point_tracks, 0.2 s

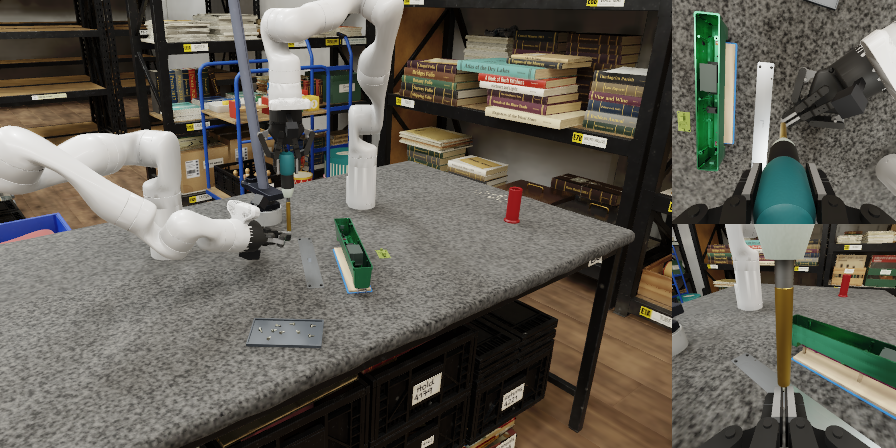R -132 30 1361, 59 3 81, 78 23 -58, 2. L -116 -142 1312, -1 93 37, -97 8 -23, 37. Camera 628, 1 -93 -37
0: (246.1, 234.7, 1.264)
1: (278.0, 234.0, 1.367)
2: (284.5, 236.2, 1.355)
10: (284.7, 112.0, 1.268)
11: (274.0, 163.5, 1.306)
12: (297.7, 162.2, 1.319)

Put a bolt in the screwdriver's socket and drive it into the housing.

0: (246.1, 234.7, 1.264)
1: (275.7, 233.3, 1.372)
2: (286.6, 237.0, 1.351)
10: (284.6, 111.6, 1.267)
11: (275.9, 163.1, 1.307)
12: (295.6, 162.0, 1.317)
